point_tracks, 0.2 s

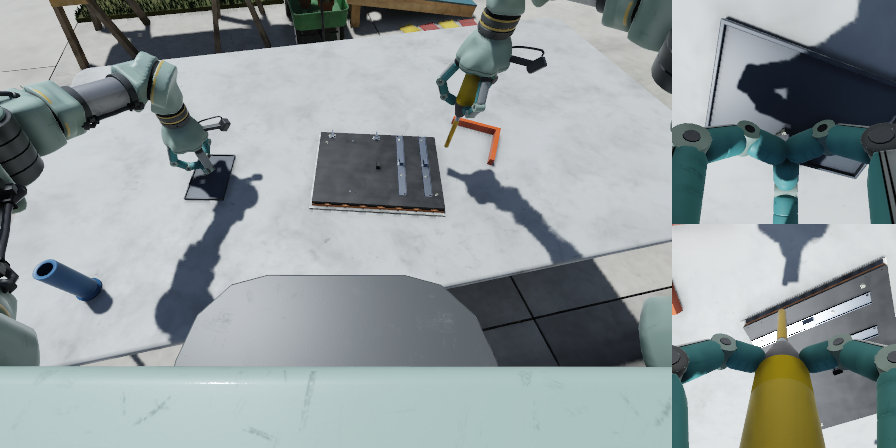R 270 -251 628, -1 53 85, -85 44 -28, 28, tips 0 -23 131, 19 10 132, -19 10 132. L -337 -141 743, -1 52 86, 74 58 -34, 0, tips 0 9 125, 6 -3 124, -7 -2 125. Base. Head 0 59. Camera 1343, 0 -52 -86
0: (485.7, 48.0, 0.526)
1: (469.1, 102.4, 0.635)
2: (452.8, 109.9, 0.621)
3: (0.000, -0.023, 0.131)
4: (0.019, 0.010, 0.132)
5: (-0.019, 0.010, 0.132)
10: (181.3, 129.8, 0.640)
11: (204.4, 169.3, 0.739)
12: (199.8, 165.2, 0.746)
13: (0.000, 0.009, 0.125)
14: (0.006, -0.003, 0.124)
15: (-0.007, -0.002, 0.125)
base: (0.000, 0.000, 0.000)
head: (0.001, 1.021)

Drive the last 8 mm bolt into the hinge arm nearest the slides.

0: (486.0, 47.4, 0.525)
1: (466.8, 103.1, 0.632)
2: (455.6, 108.2, 0.622)
3: (-0.001, -0.003, 0.118)
4: (-0.002, -0.002, 0.116)
5: (0.005, -0.009, 0.106)
10: (182.3, 131.9, 0.645)
11: (205.7, 170.7, 0.744)
12: (200.7, 167.0, 0.750)
13: (0.000, -0.002, 0.120)
14: (-0.010, 0.005, 0.113)
15: (0.009, 0.006, 0.114)
head: (0.002, 1.021)
